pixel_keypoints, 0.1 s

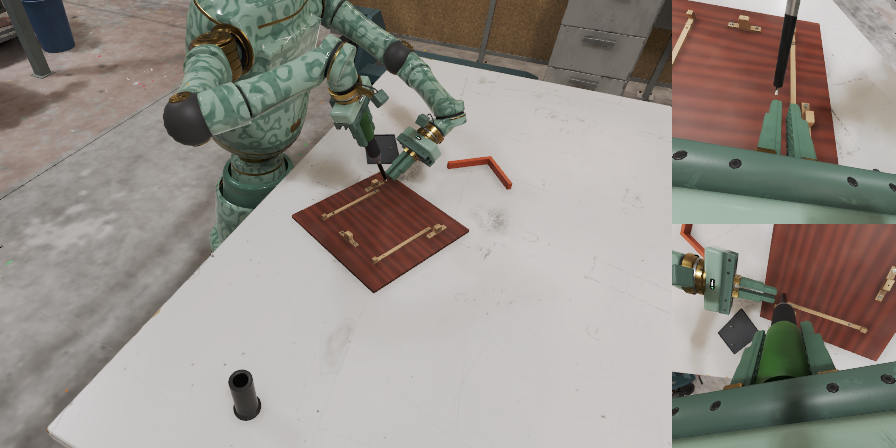R 67 -202 1060, 34 52 79, -38 84 -39, 36. L 145 -130 1213, -69 72 4, -53 -55 64, 7. Base. Camera 792, 0 -74 -68

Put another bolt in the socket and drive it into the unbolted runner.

R517307480533363474529374487 L587356507553406522560414516 B500500500
